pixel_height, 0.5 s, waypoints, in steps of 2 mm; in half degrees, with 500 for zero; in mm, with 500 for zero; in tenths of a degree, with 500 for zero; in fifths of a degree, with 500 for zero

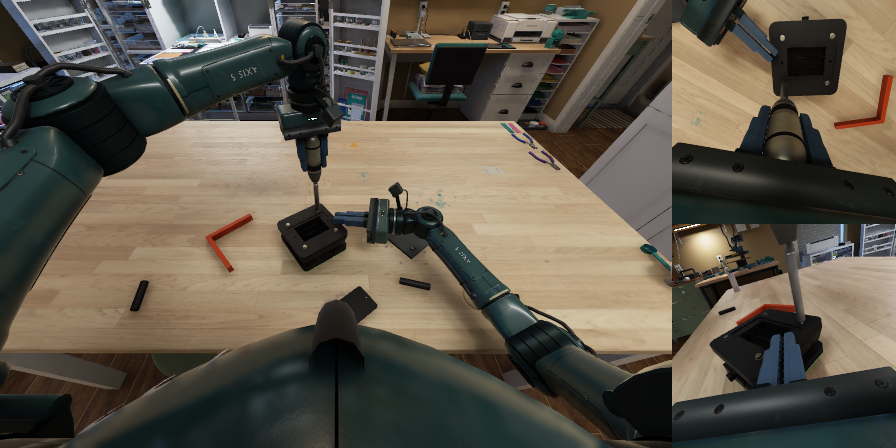R 8 432 409, -98 11 18, 18 0 98, 3. L -49 296 447, 1 100 0, -94 1 -34, 33. Base. Head 0 48. Camera 1271, 0 74 67, 100 0 0

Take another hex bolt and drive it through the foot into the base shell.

R339219417500500498503 L313165484501499501467 B500500500 E500500
